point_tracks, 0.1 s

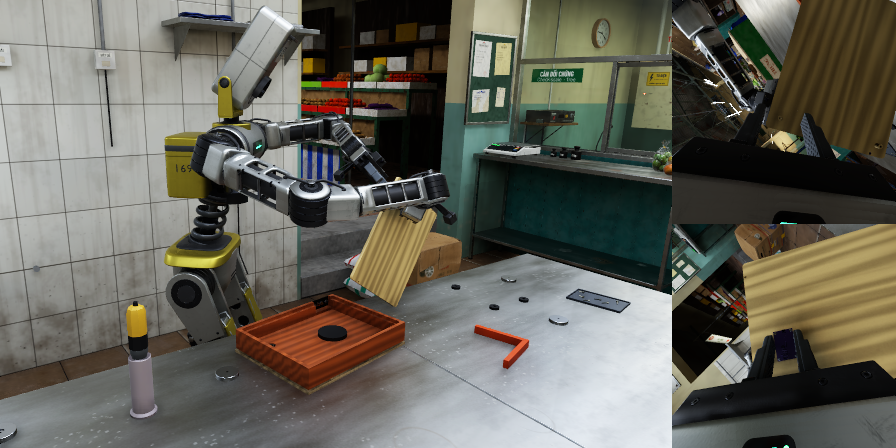R 189 -48 1398, -15 15 98, -43 88 -20, 27. L 129 -105 1425, 37 57 -73, 55 50 67, 51. Base. Camera 587, 2 -97 -25
0: (421.0, 195.7, 1.281)
1: (410.5, 197.0, 1.403)
2: (403.3, 212.6, 1.393)
10: (364.7, 161.9, 1.513)
11: (389.4, 190.9, 1.448)
12: (376.4, 176.3, 1.401)
base: (0.000, 0.000, 0.000)

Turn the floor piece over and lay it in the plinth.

0: (421.0, 195.4, 1.280)
1: (408.5, 201.0, 1.400)
2: (405.3, 207.9, 1.396)
10: (365.1, 162.0, 1.511)
11: (387.6, 188.5, 1.438)
12: (379.2, 179.1, 1.407)
